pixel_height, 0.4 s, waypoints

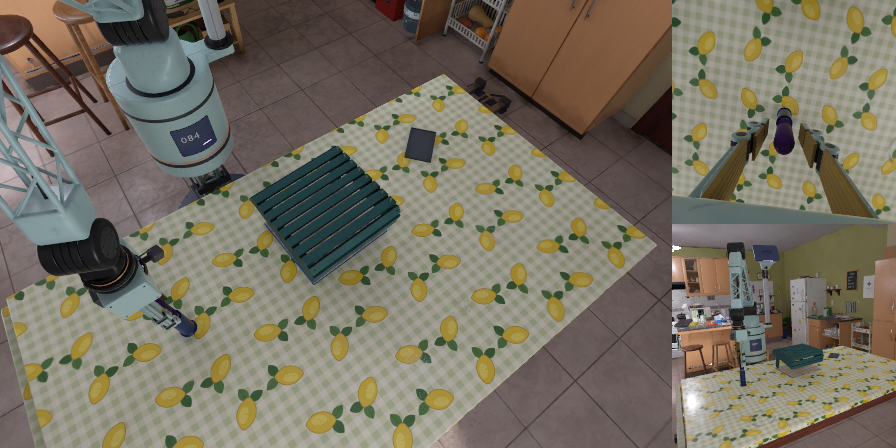R -407 875 266, -1 100 0, 62 1 -79, 60. Base. Camera 1050, 0 87 50, 100 0 0

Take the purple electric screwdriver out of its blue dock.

R163309171500499500500 B500500500
